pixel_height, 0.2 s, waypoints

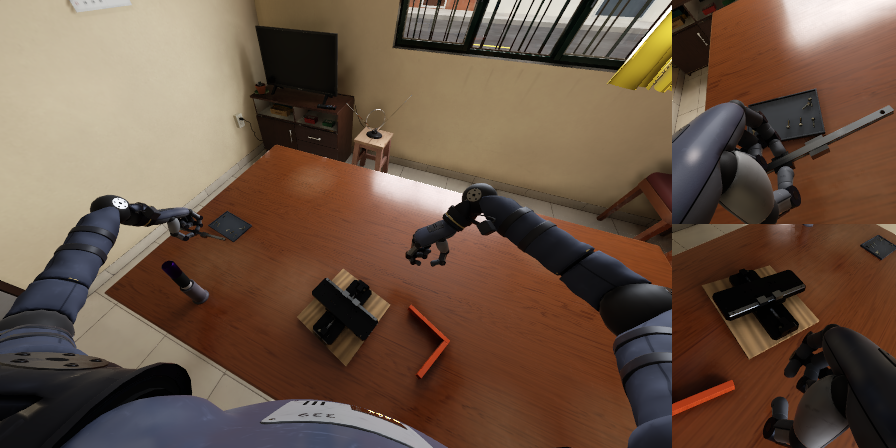R 251 558 314, 6 92 -39, -99 11 11, 12, tips 18 28 106, 17 66 108, 6 44 74, -10 40 66, -21 39 59. L -465 593 451, 23 96 -14, -28 -7 -96, 3, tips 18 -34 106, 18 -60 108, 6 -45 63, -10 -43 56, -22 -41 51. Base. Head 9 50. Camera 698, 0 77 64, 100 0 0

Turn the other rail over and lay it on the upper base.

R405256164476545495502t499499500i500500500m500500500r500500500l500501500 L218228137475479470497t501487494i503512494m500500501r500501500l500500500 B500500501 E500500
